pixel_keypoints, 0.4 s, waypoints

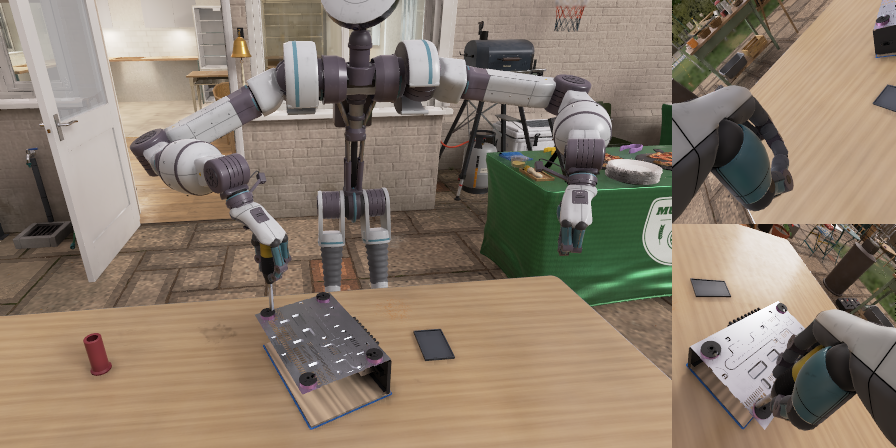R -161 109 1073, -2 89 45, 73 32 -60, 24, tips 20 35 152, 34 77 154, 8 80 154. L 568 72 1098, 1 91 41, 30 -40 87, 0, tips 24 -51 133, 28 -65 135, 9 -54 87. Base. Camera 782, -1 -91 -42

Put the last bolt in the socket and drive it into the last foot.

R432500496431562492438569500t503532488i498489497m500483492 L735475500t500499499i500501499m500500500 B500500500
